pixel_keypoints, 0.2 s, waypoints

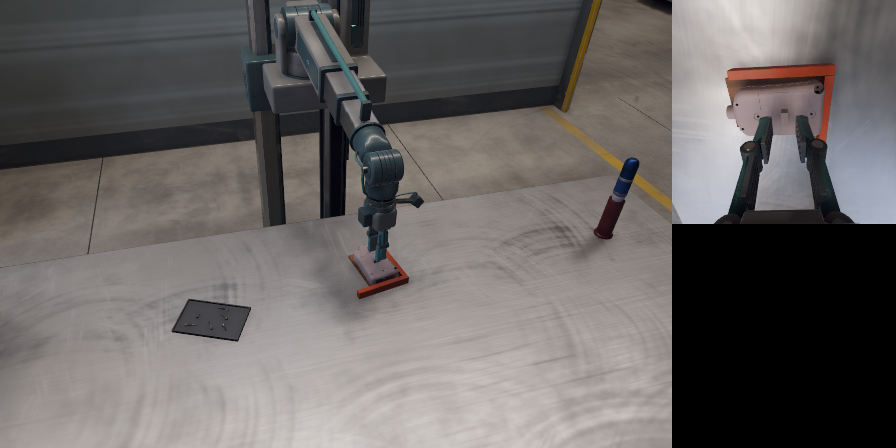R 97 61 1247, -1 79 62, 41 57 -72, 26. Base. Camera 888, 1 -79 -62

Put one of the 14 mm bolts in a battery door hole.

R543469492 B500500500
